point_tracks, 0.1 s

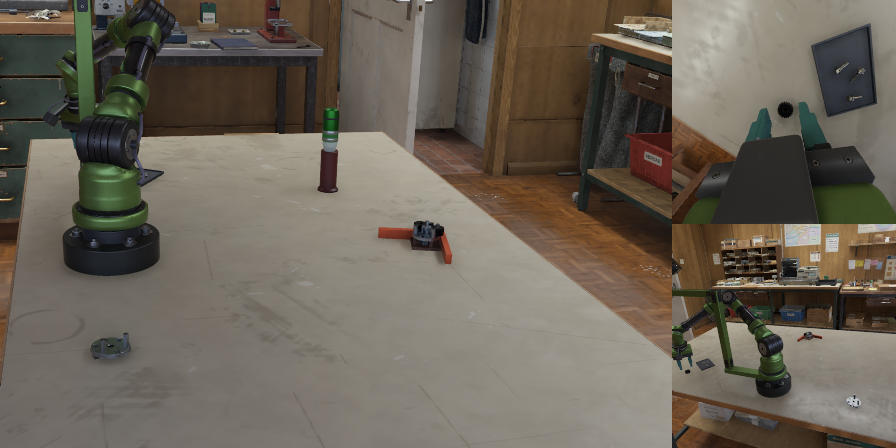R -564 -159 2075, 5 84 54, 91 18 -36, 42. Camera 633, 5 -94 -34
0: (80.9, 107.2, 2.010)
1: (80.5, 152.3, 2.086)
2: (102.3, 156.4, 2.064)

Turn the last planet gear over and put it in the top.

0: (84.6, 107.0, 2.016)
1: (81.3, 152.3, 2.089)
2: (102.4, 157.7, 2.065)
